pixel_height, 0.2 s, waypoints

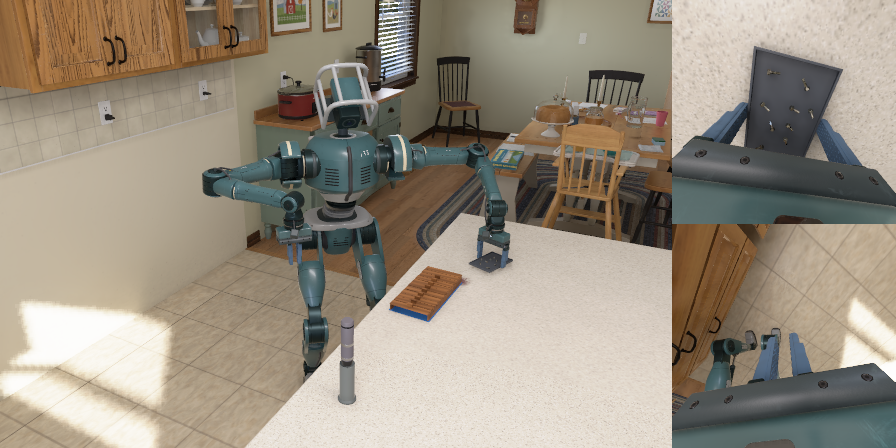R -142 852 1712, 0 100 0, -95 0 -33, 17. L 584 961 1929, 0 100 0, -65 0 76, 96. Base. Camera 985, 0 39 92, 100 0 0

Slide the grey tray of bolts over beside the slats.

R294259132500500500500 L481257027500492500484 B500500500
